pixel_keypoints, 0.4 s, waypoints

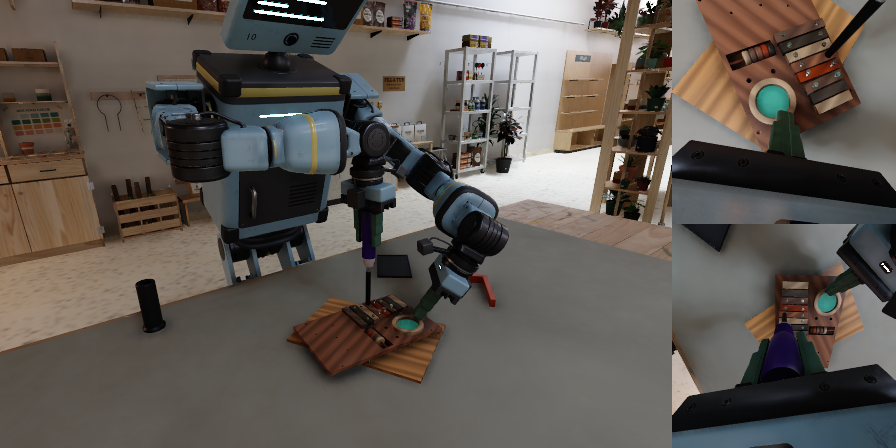R 69 30 802, 5 94 33, 69 21 -69, 34. L 176 185 790, -50 80 32, 12 -31 94, 0. Base. Camera 472, -3 -95 -31

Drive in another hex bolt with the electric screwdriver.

R530438499525517494539524506 L616570505582629510583639503 B500500500
